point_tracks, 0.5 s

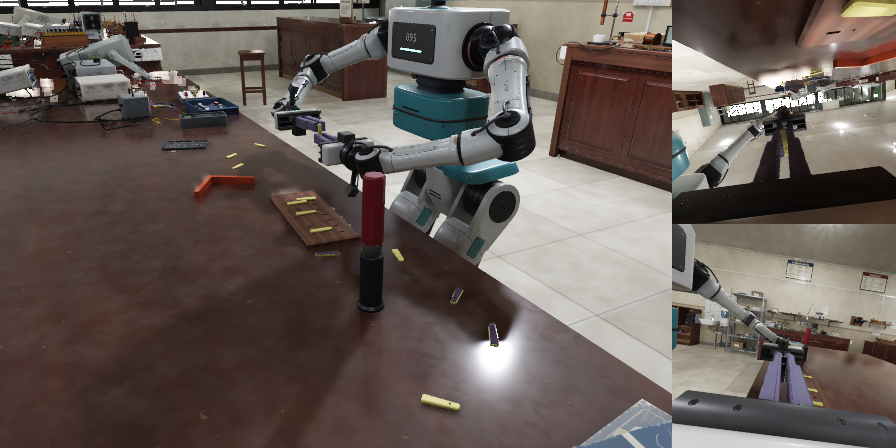R -47 -259 1376, 44 30 -85, -90 18 -40, 10. L -38 -225 1370, -44 -35 82, -90 18 -41, 12. Base. Camera 489, 0 -91 -40
0: (299.8, 119.4, 1.478)
1: (322.2, 124.7, 1.382)
2: (311.9, 125.9, 1.370)
10: (341.3, 148.2, 1.272)
11: (315.1, 138.2, 1.364)
12: (326.1, 136.9, 1.377)
base: (0.000, 0.000, 0.000)

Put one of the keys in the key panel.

0: (299.8, 119.5, 1.478)
1: (325.1, 124.4, 1.385)
2: (308.9, 126.3, 1.367)
10: (341.5, 148.1, 1.272)
11: (317.3, 137.9, 1.366)
12: (324.2, 137.0, 1.374)
